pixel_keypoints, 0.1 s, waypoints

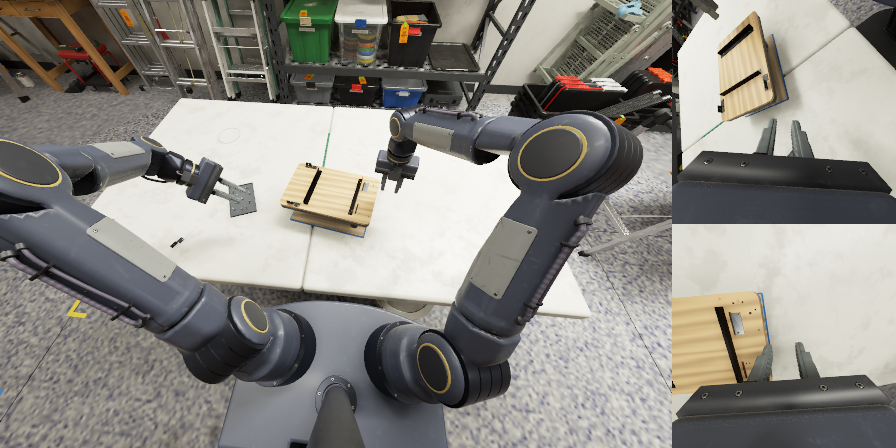R 170 -115 705, 1 52 85, 96 23 -15, 32. L -290 -88 668, 65 30 70, -49 87 8, 20. Base. Camera 694, 0 -52 -85

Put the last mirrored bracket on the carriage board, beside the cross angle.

R561401500545443499559447501 L346445498386478510392459523 B500500500
